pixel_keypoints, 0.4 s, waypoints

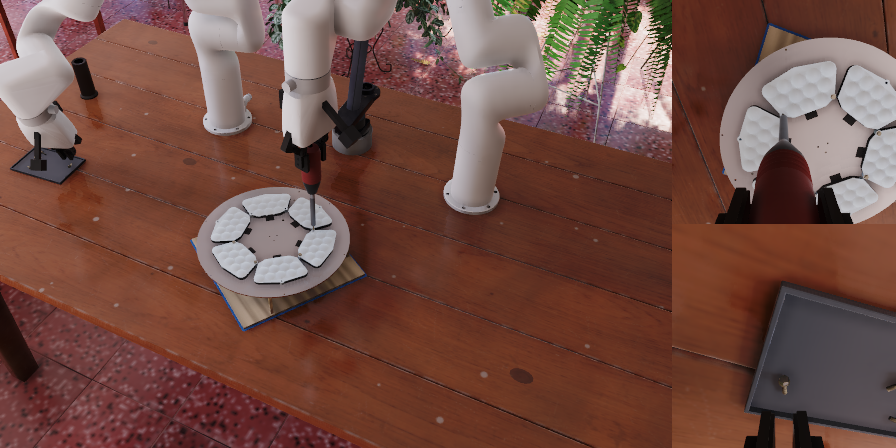R -640 -177 1553, 5 43 90, -100 -6 8, 10. L -47 -129 1196, 0 71 70, -65 53 -54, 36. Camera 1015, 0 -71 -70

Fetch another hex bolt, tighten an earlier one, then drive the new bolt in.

R210347504238391504223389504 L472309499470396508477388491
